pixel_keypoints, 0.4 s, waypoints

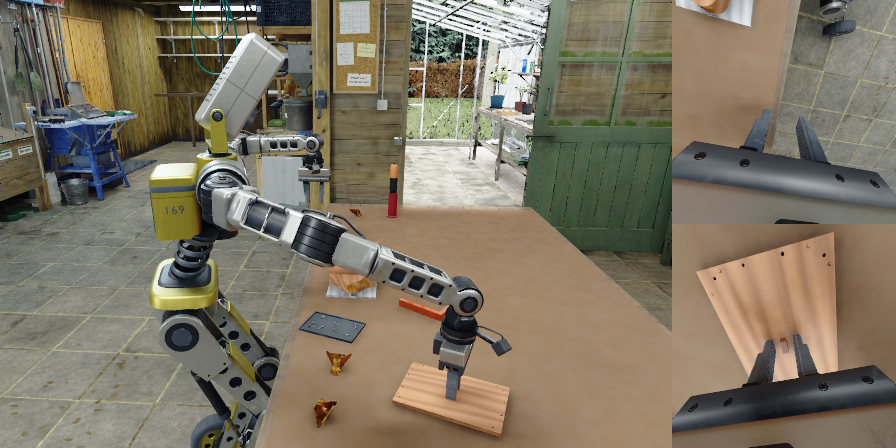R 237 333 945, -1 95 32, -43 29 -85, 26. L -78 -90 1724, 0 95 33, -99 -4 10, 36. Base. Camera 646, 0 -95 -32

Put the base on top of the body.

R621666500617738488614747511 L478415500471462500485463500 B500500500
